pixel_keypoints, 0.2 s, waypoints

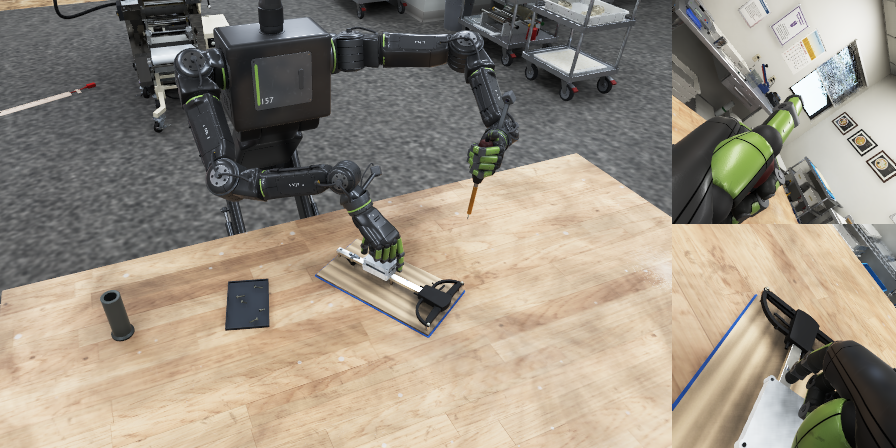R 108 82 1264, -1 78 62, 79 39 -48, 58, tips 15 -3 125, 15 96 125, 6 43 74, -10 40 66, -21 39 60. L 272 -158 1154, -92 12 -38, -38 -51 77, 0, tips 68 -94 80, 22 -40 78, 5 -33 69, -11 -31 66, -28 -43 75. Base. Camera 907, 1 -79 -62

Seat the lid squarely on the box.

R548492502531540502558561502t500500500i500500500m500500500r500500500l501500500 L668384500621387500626393500t497498501i501499497m500498496r500499497l500500499 B500500500
